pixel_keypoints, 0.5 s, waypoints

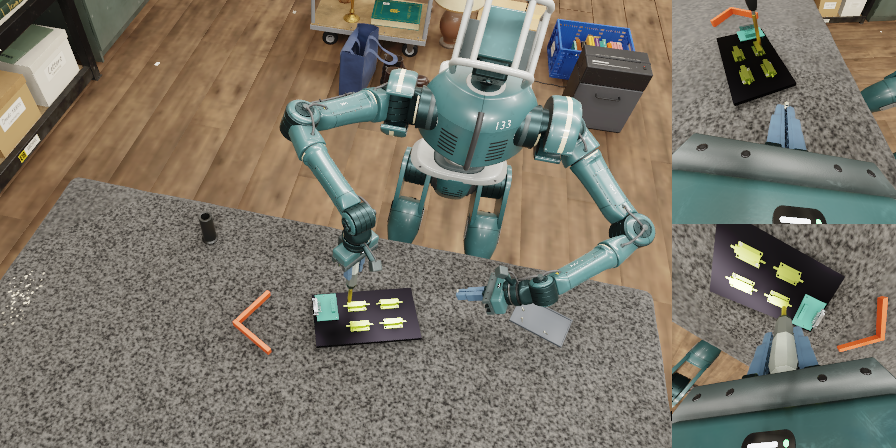R 43 117 1404, -4 61 79, -74 52 -44, 27. L 331 185 1470, -82 11 56, 40 -58 71, 2. Base. Camera 1359, 3 -62 -79

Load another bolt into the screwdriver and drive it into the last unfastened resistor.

R518527503519566499513573507 L646596506602587502600601501
